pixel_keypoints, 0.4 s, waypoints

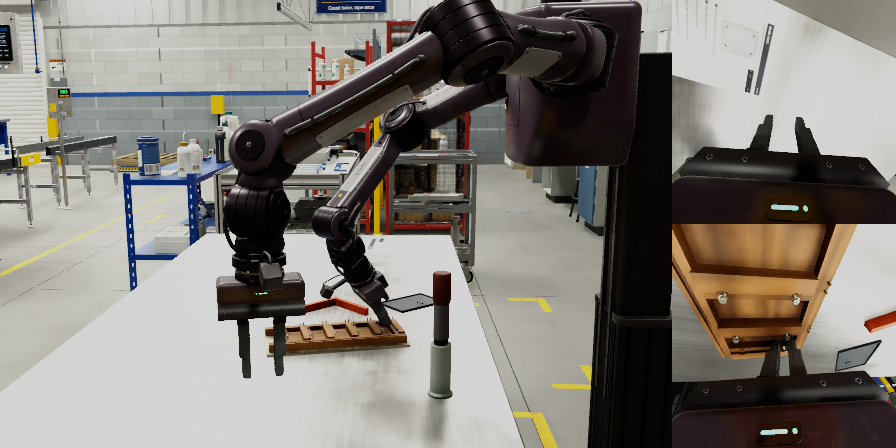R 114 224 1686, 43 80 42, -37 -27 89, 11. L -97 188 942, 1 98 19, -98 4 -17, 31. Base. Camera 1336, -1 -98 -19

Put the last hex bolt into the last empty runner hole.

R526579499 L424579500 B500500500
